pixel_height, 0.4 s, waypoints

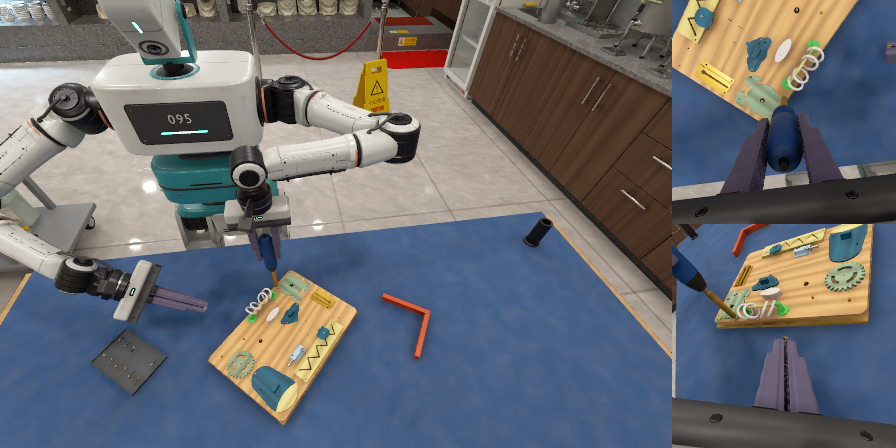R -318 698 359, 83 56 3, -33 54 -78, 2. L -150 593 446, 1 100 0, -99 1 -16, 33. Base. Camera 768, 2 73 68, 100 -2 0

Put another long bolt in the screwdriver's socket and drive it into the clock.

R222291081451477459498 L268254171500500501490 B500500500
